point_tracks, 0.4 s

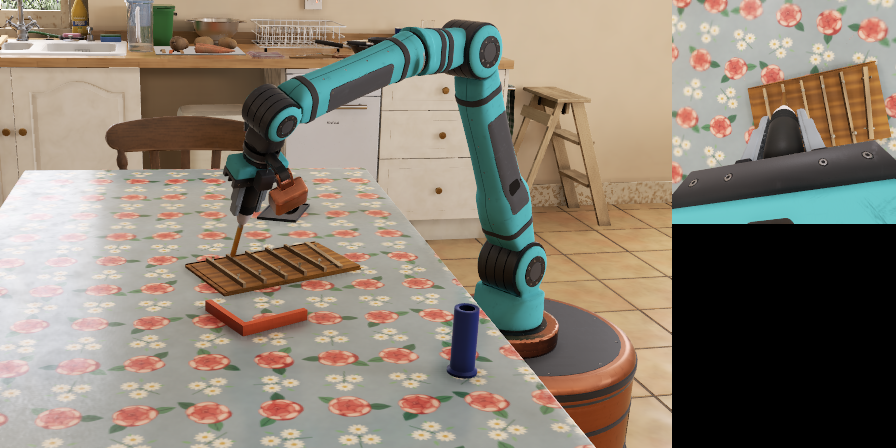R -176 -34 1746, -27 74 62, 83 -15 54, 36. Base. Camera 1395, 3 -95 -30
0: (258.0, 157.3, 1.672)
1: (232.0, 207.6, 1.731)
2: (257.4, 203.5, 1.761)
base: (0.000, 0.000, 0.000)

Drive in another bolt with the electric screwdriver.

0: (234.9, 134.2, 1.692)
1: (219.1, 192.5, 1.735)
2: (240.2, 189.3, 1.760)
